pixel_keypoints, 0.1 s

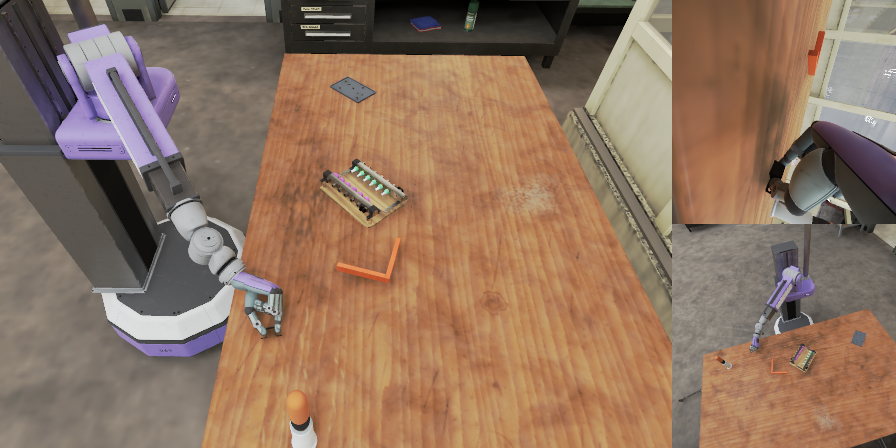R -145 229 969, 17 97 -16, 98 -15 13, 0, tips 15 33 121, 16 64 122, 7 32 70, -8 29 64, -17 31 56. Base. Camera 1655, 0 -66 -75

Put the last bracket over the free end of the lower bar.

R426572499t501512496i502488497m500500500r500500499l500500501 B500500500
